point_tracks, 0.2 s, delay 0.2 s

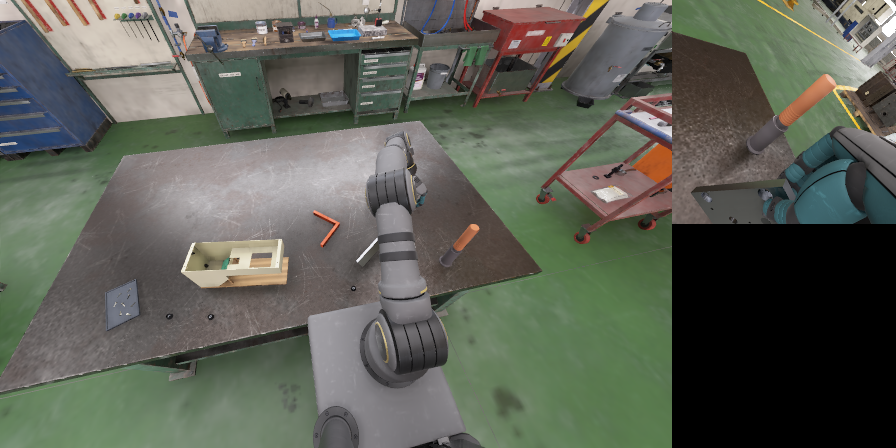R 273 -81 796, 2 55 83, 68 60 -42, 1, tips 12 34 103, 14 47 104, 4 48 105. Base. Camera 1551, 0 -59 -81
0: (422.0, 175.4, 0.696)
1: (409.4, 198.5, 0.801)
2: (414.4, 201.8, 0.792)
3: (0.012, 0.034, 0.103)
4: (0.014, 0.047, 0.104)
5: (0.004, 0.048, 0.105)
base: (0.000, 0.000, 0.000)

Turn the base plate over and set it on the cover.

0: (423.3, 162.7, 0.628)
1: (410.4, 188.6, 0.735)
2: (415.5, 191.9, 0.727)
3: (0.015, 0.057, 0.092)
4: (0.017, 0.031, 0.097)
5: (0.003, 0.041, 0.101)
